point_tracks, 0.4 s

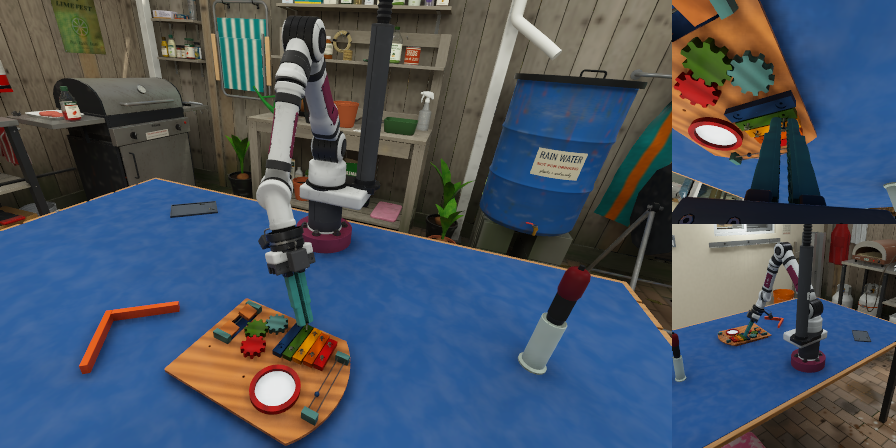R -61 178 589, 21 97 10, 80 -23 56, 6. Camera 485, 7 -89 -46
0: (289.2, 255.8, 0.577)
1: (297.3, 319.1, 0.582)
2: (309.0, 313.7, 0.596)

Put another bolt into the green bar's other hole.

0: (288.7, 258.6, 0.580)
1: (298.2, 320.9, 0.587)
2: (307.2, 316.8, 0.598)
